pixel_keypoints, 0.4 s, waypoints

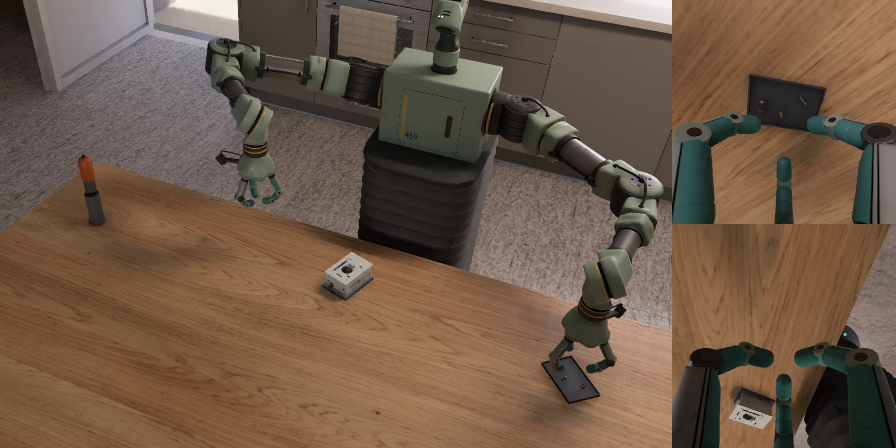R -200 -57 1721, -4 79 61, 65 -44 61, 26, tips 0 -21 132, 18 10 132, -18 10 132. L 504 293 1435, -4 79 62, 84 36 -41, 57, tips 0 36 138, 32 -18 138, -31 -18 138. Base. Camera 1158, 4 -79 -61

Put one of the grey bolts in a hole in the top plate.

R419406500414471500427460500t500501500i500500500m500500500 L749646500750716501717694499t500500500i499501499m500500499 B500500500
